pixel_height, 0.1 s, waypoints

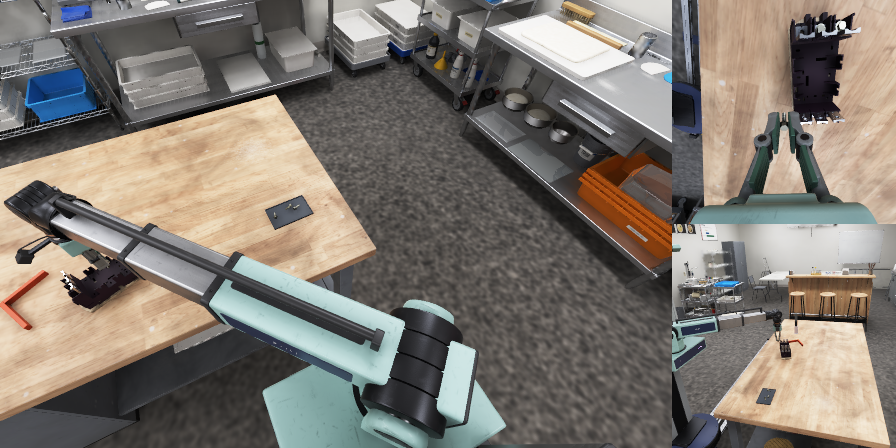R -613 725 393, -4 100 -4, -70 0 71, 10. Base. Camera 899, 0 82 58, 100 0 0

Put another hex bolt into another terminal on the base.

R079266185507499493490 B500500500
